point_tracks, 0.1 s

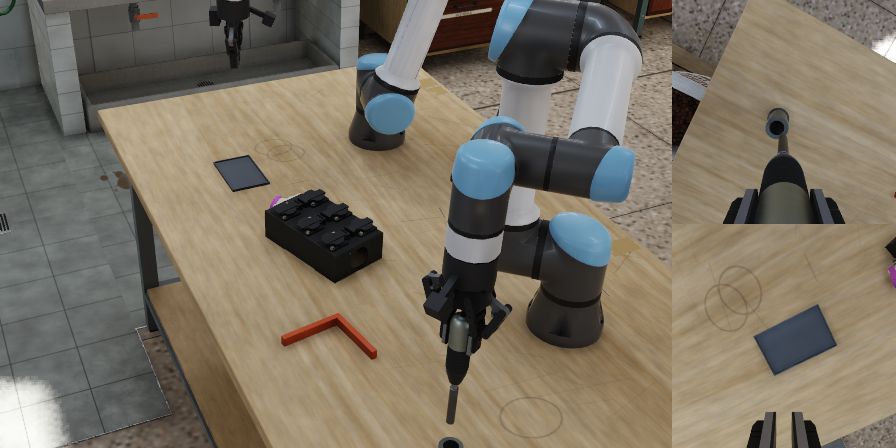R -236 -387 2180, -3 84 55, -4 54 -84, 10. L 179 157 1340, -3 84 55, -79 -36 50, 34. Camera 1946, 2 -83 -55
0: (232.3, 7.4, 2.114)
1: (234.8, 54.4, 2.193)
2: (233.1, 59.5, 2.167)
10: (469.2, 264.6, 1.274)
11: (443.9, 324.9, 1.353)
12: (475.9, 340.4, 1.327)

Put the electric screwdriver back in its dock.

0: (232.2, 7.4, 2.114)
1: (234.8, 54.4, 2.192)
2: (233.1, 59.5, 2.167)
10: (471.9, 277.3, 1.273)
11: (449.4, 338.7, 1.349)
12: (475.8, 351.6, 1.327)
